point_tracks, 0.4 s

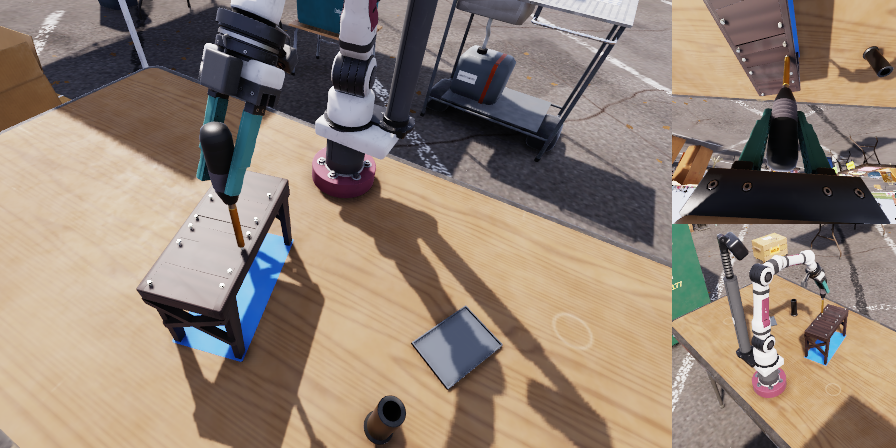R -139 -56 406, -32 88 36, 85 44 -30, 34. Camera 619, 7 -65 -76
0: (241.4, 73.1, 0.363)
1: (202.3, 167.7, 0.414)
2: (236.0, 185.6, 0.398)

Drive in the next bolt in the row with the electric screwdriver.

0: (242.3, 81.4, 0.370)
1: (214.0, 178.9, 0.416)
2: (226.4, 185.5, 0.410)
